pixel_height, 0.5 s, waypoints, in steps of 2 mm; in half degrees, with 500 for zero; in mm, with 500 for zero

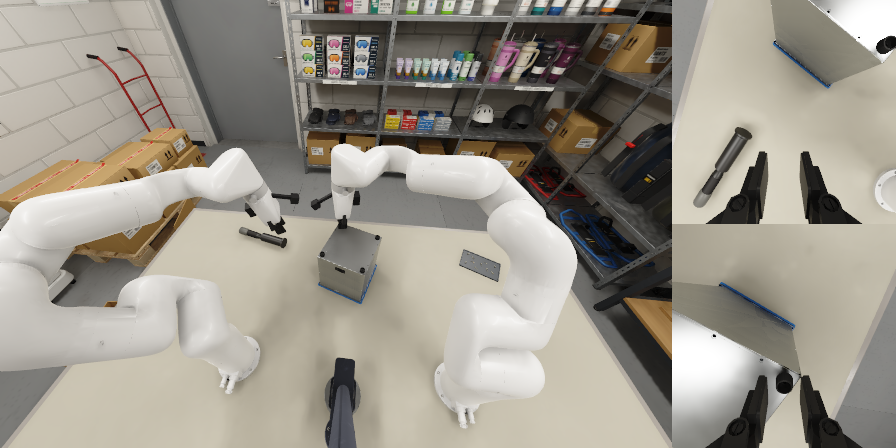R 23 589 573, 0 100 -1, -9 1 100, 30. L -195 559 522, 25 97 6, 22 0 -98, 30. Camera 1568, 0 73 68, 100 0 0

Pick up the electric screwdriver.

R341215500500500500500 L278223505
